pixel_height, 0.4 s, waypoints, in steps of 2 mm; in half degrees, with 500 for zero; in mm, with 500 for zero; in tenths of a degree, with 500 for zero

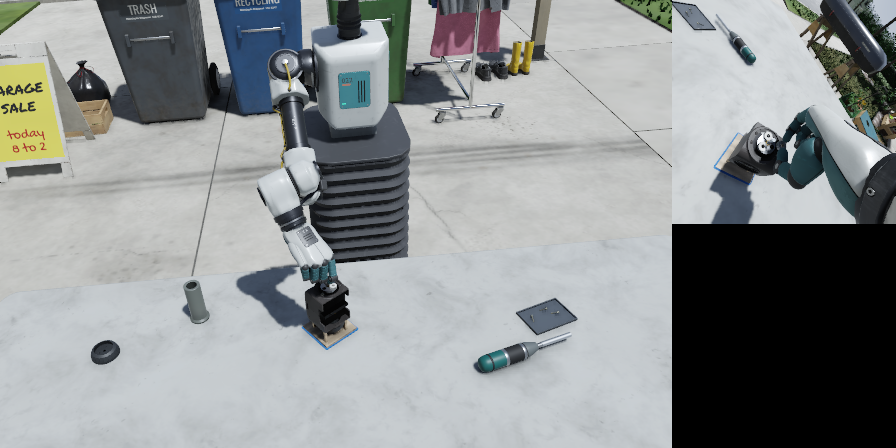R -82 828 952, 0 100 1, 65 1 -76, 4, tips 17 33 106, 18 59 108, 7 45 65, -10 42 58, -21 41 53. Base. Camera 1750, -3 58 81, 100 6 0

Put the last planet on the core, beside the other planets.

R321289448500501499496t500503498i501497498m500499500r500499500l500500500 B500500500
